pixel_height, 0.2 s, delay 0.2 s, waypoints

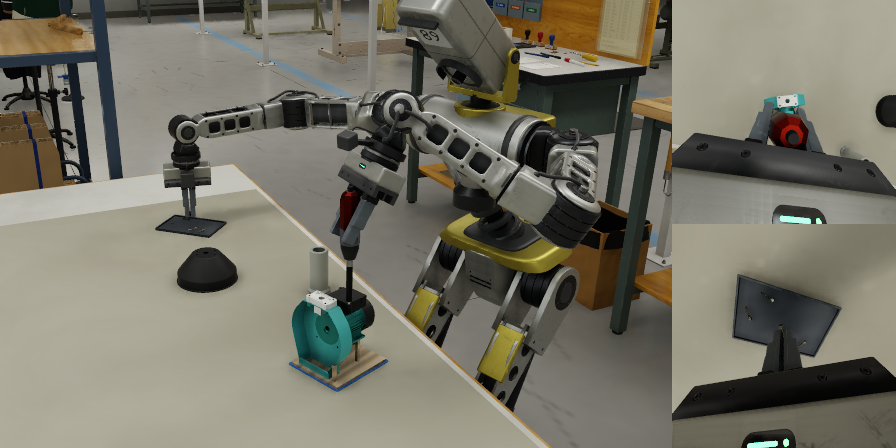R -356 680 1736, 0 100 1, 98 0 20, 3. L 16 464 1101, -43 87 -23, -46 1 89, 30. Base. Camera 724, 0 38 93, 100 -1 0

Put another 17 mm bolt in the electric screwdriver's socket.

R189210045500499500503 L343225270500500501470 B500500500
